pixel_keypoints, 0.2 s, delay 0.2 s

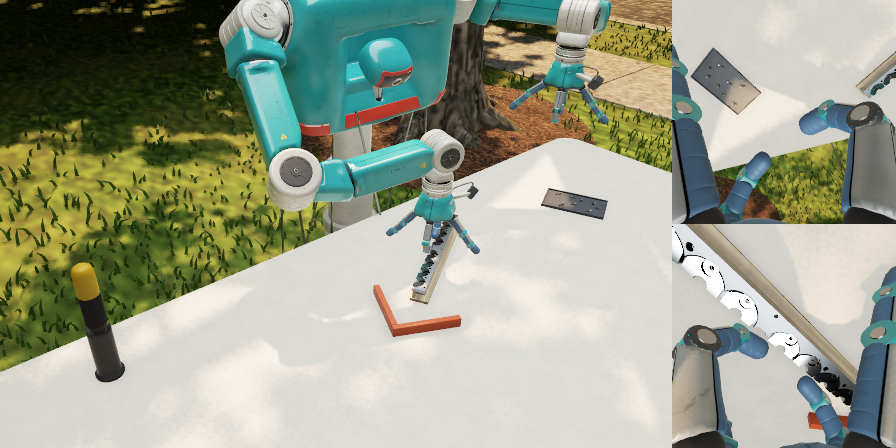R 200 43 1219, 0 85 52, -37 49 -79, 38, tips 0 -26 111, 92 0 112, 0 26 111, -91 0 113. L 481 -230 1265, 0 85 53, -43 48 -77, 37, tips 0 25 111, 95 0 110, 0 -25 111, -96 0 109. Base. Camera 734, 0 -85 -53

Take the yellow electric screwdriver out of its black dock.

R606450507602515505597534509i504500496m500499500r497500497 L729255515716341516719330512i501500499m500500500r500500500 B480496542
